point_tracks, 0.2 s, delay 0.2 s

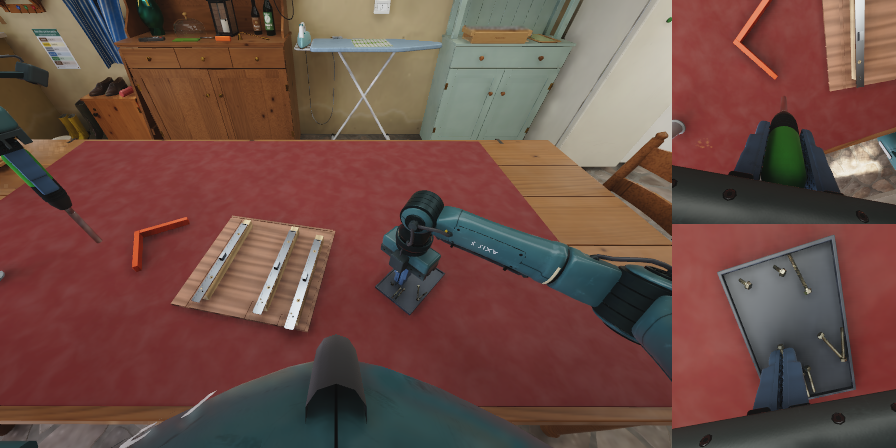R 152 125 605, 0 70 71, 67 53 -52, 2. L -471 -69 415, 0 71 71, 82 41 -40, 31. Base. Head 0 45. Camera 531, 0 -71 -71
0: (410.7, 243.6, 0.520)
1: (396.5, 273.8, 0.611)
2: (404.0, 279.7, 0.600)
10: (-35.4, 102.0, 0.330)
11: (46.1, 185.4, 0.404)
12: (34.7, 174.6, 0.425)
base: (0.000, 0.000, 0.000)
head: (0.000, 0.784)

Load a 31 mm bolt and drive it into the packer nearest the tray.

0: (415.9, 236.3, 0.503)
1: (397.1, 268.4, 0.594)
2: (404.8, 273.8, 0.585)
10: (-2.2, 100.1, 0.323)
11: (70.6, 181.7, 0.404)
12: (64.8, 177.6, 0.412)
head: (0.003, 0.784)
